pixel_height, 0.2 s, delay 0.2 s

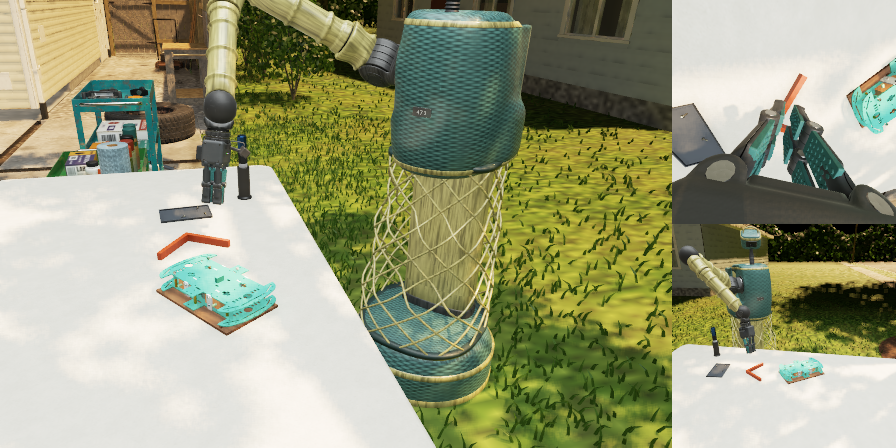R -311 478 1261, -9 97 -23, -8 -23 -97, 11. Base. Camera 599, 1 40 92, 100 -3 0

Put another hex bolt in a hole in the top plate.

R208190117498467511500 B500500500
